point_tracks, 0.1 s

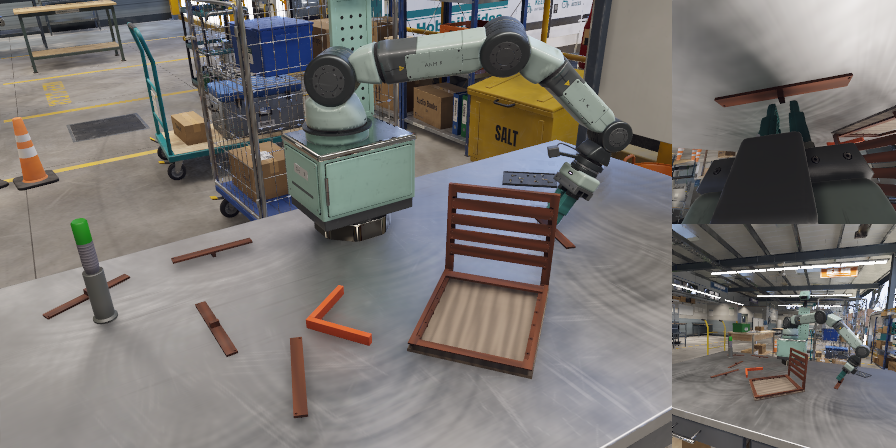R 514 -20 1367, -45 83 34, 13 43 -89, 18. Camera 656, -6 -89 -44
0: (581.1, 171.4, 1.326)
1: (547.5, 211.4, 1.383)
2: (554.9, 218.1, 1.350)

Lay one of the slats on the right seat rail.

0: (580.7, 174.2, 1.329)
1: (547.2, 214.0, 1.387)
2: (554.6, 220.7, 1.353)
